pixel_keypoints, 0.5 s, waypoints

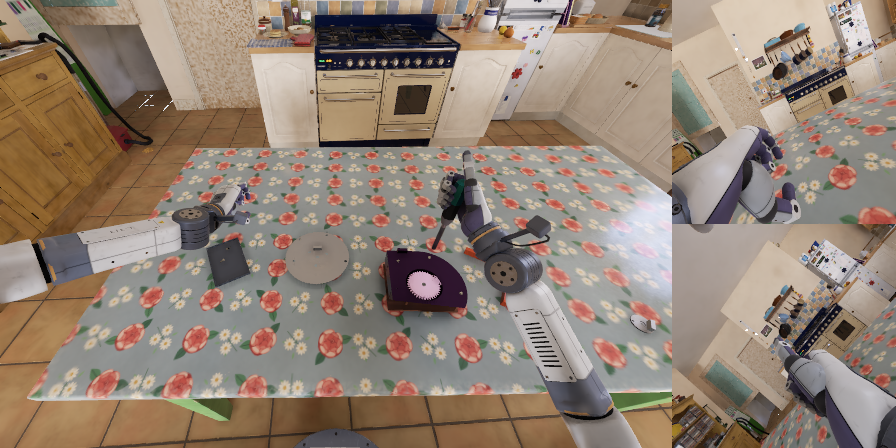R 195 -90 535, -87 -44 23, 49 -74 46, 0, tips 68 94 79, 22 41 71, 5 37 68, -11 34 66, -27 37 67. L -254 -52 758, 23 21 95, 5 97 -23, 22, tips 17 -20 107, 17 -71 108, 6 -43 74, -10 -40 66, -21 -39 60. Base. Camera 1393, 0 -68 -73

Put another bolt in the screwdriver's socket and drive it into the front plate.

R650471498591439499594429499t496502500i500501497m500502494r500502495l499502497 L369487491394523479390512483t501492499i501509499m500500500r500500500l500500500 B500500500
